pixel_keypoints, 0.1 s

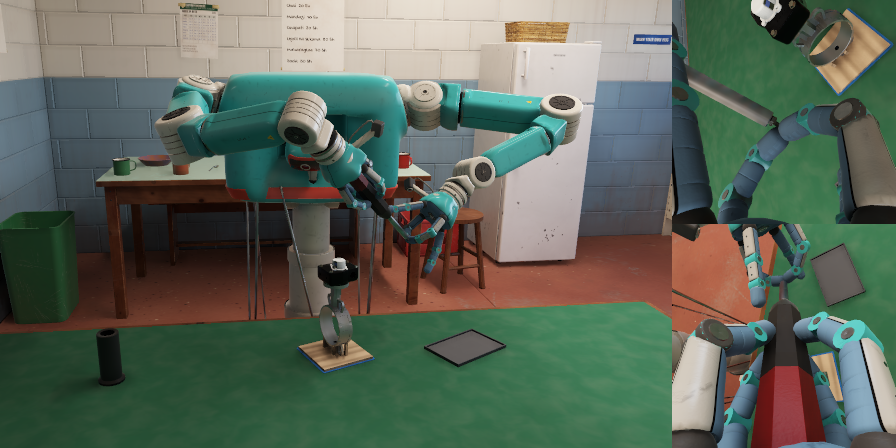R 61 -55 1111, 54 54 65, -34 84 -42, 21, tips 0 -17 122, 18 0 122, 0 18 123, -16 0 123. L 147 36 1214, -68 67 -30, -46 -7 89, 0, tips 0 5 111, 85 0 118, 0 -5 111, -75 0 122. Base. Camera 587, 1 -96 -27

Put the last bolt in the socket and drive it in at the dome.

R497394500534445497529462503t500518490i470507480m501469478r529507480 L607464498568524500574526500t500493495i500500500m500514487r500500500 B500500500
